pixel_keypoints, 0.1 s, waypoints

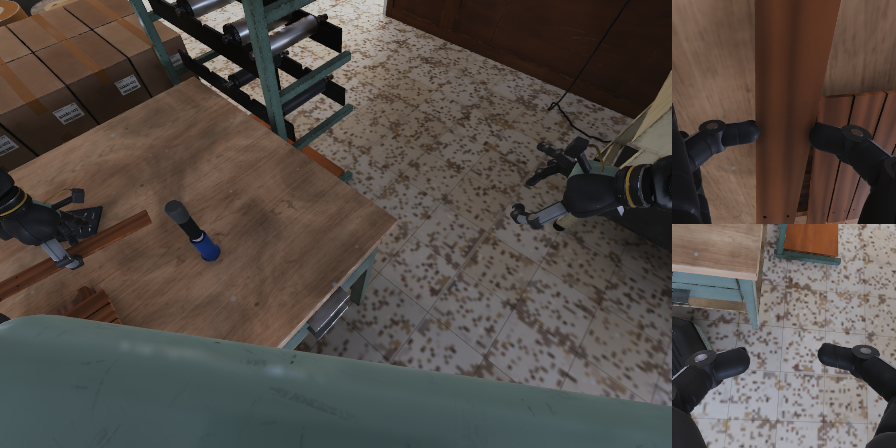R 349 -55 561, -45 -1 89, 57 -78 27, 47, tips 0 -34 129, 23 102 129, 0 32 131, -23 102 129. L -555 61 643, 8 61 79, 59 61 -53, 34, tips 0 27 130, 23 -89 140, 0 -25 130, -23 -84 143. Base. Camera 695, 0 -52 -86

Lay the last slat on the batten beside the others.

R761447501675478499691435502t500500500i500501499m500499500r500500500 L195488500245550506243532494t500483491i500500500m500523489r500495497 B457530524
